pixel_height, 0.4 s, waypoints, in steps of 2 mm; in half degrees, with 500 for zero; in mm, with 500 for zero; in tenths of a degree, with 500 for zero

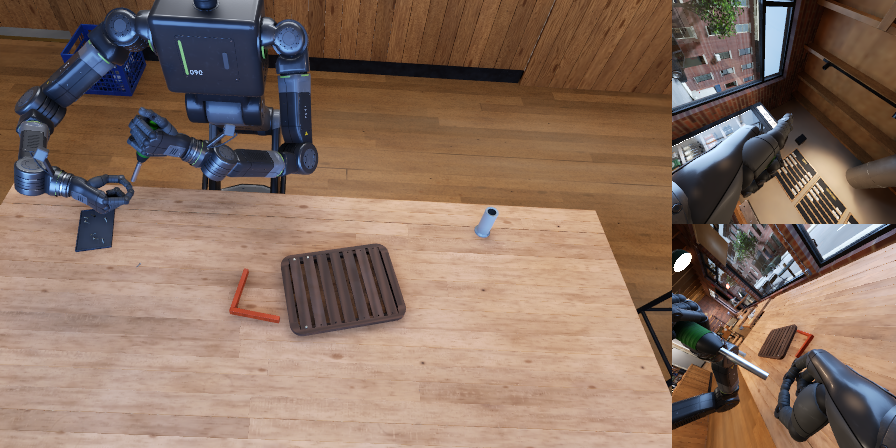R -461 893 783, 78 22 59, 54 24 -81, 0, tips 18 42 106, 20 52 106, 7 45 63, -10 43 56, -22 42 51. L -405 672 810, -72 -49 49, 33 39 86, 0, tips 66 -94 79, 22 -38 73, 5 -35 71, -11 -29 64, -28 -40 73. Base. Camera 1881, 4 79 61, 100 -6 0

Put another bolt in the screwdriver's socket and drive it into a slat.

R132185494t500504498i500497498m500499501r500500500l500500500 L173137607513450489500t498499500i501498495m500497494r500497494l500499499 B500500500
